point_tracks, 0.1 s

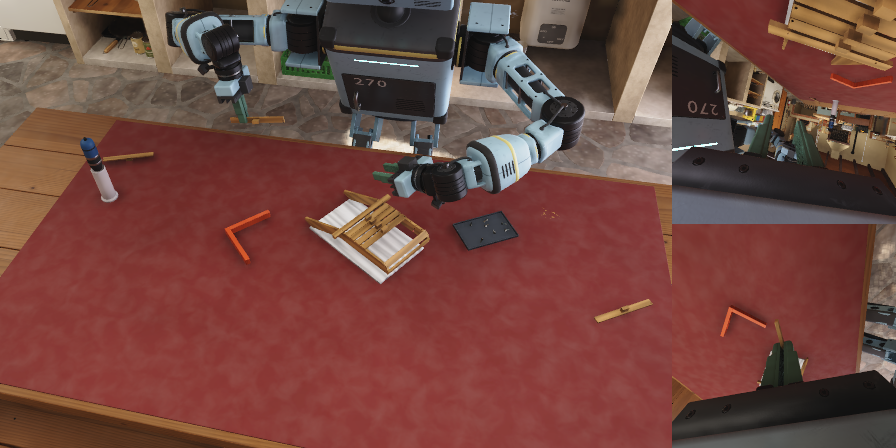R -242 -279 1597, 17 75 64, 28 -66 70, 3. L 116 -129 1505, -65 -17 74, -68 56 -47, 30. Base. Camera 1241, -3 -67 -74
0: (229.8, 74.7, 1.521)
1: (241.0, 118.6, 1.589)
2: (244.3, 114.0, 1.605)
10: (418.7, 176.4, 1.416)
11: (375.6, 176.0, 1.494)
12: (388.6, 165.5, 1.517)
base: (0.000, 0.000, 0.000)

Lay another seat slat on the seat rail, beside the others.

0: (242.1, 77.9, 1.508)
1: (254.8, 122.1, 1.574)
2: (256.5, 118.2, 1.589)
10: (418.6, 176.3, 1.418)
11: (375.5, 176.0, 1.495)
12: (388.5, 165.6, 1.518)
